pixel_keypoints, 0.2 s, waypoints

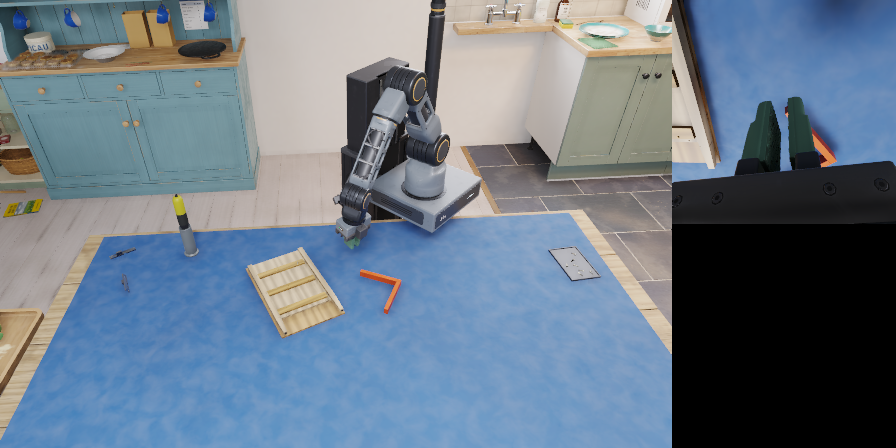R 49 54 1523, -4 70 72, 77 -43 46, 11. Base. Camera 1085, -3 -79 -61

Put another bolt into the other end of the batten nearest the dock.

R539474500537529488552510498 B500500499
